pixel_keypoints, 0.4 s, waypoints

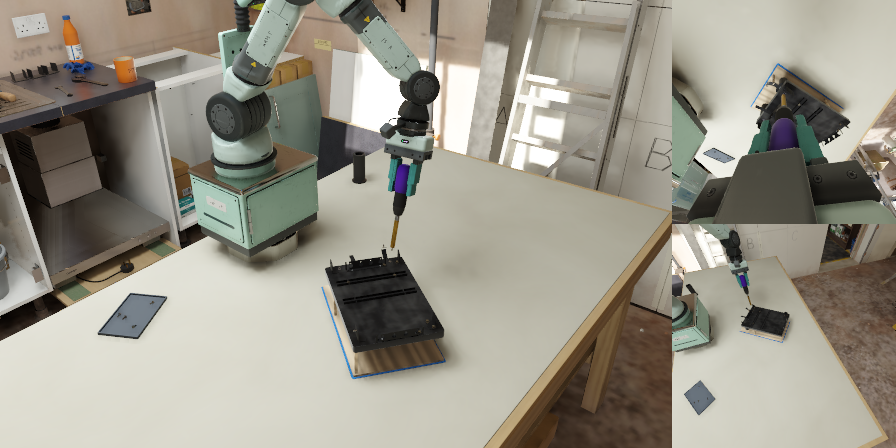R 148 -80 1319, -13 94 30, 84 27 -48, 35. Camera 838, -3 -87 -50

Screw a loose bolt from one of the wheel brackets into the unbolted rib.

R574366440562444454573453444
